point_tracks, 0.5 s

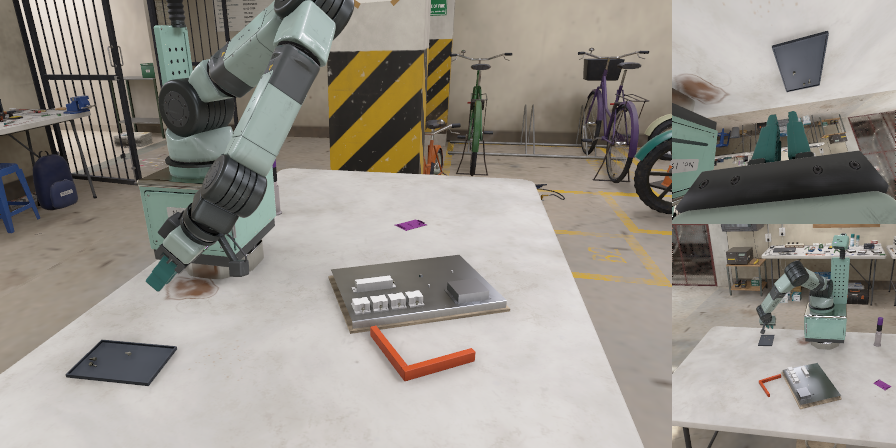R -290 89 775, -64 64 43, -22 38 -90, 15. Camera 1271, -2 -93 -37
0: (196.9, 230.5, 0.724)
1: (165.6, 271.6, 0.791)
2: (153.8, 281.6, 0.759)

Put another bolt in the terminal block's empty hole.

0: (163.0, 292.0, 0.720)
1: (136.8, 311.8, 0.803)
2: (120.0, 322.4, 0.774)
